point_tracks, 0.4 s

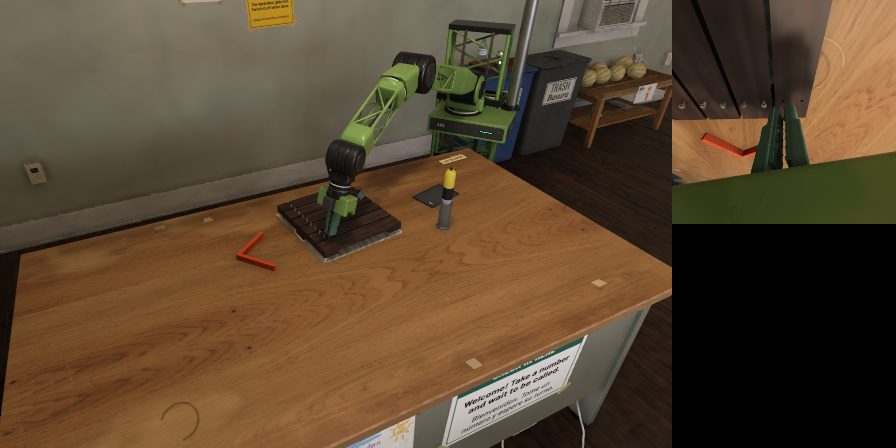R -18 34 1401, -19 90 40, 74 40 -55, 6. Base. Camera 876, -1 -83 -56
0: (336.4, 197.3, 1.354)
1: (325.6, 232.5, 1.408)
2: (332.0, 236.1, 1.394)
base: (0.000, 0.000, 0.000)

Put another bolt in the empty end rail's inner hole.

0: (336.5, 199.1, 1.361)
1: (326.5, 234.5, 1.414)
2: (331.3, 237.3, 1.403)
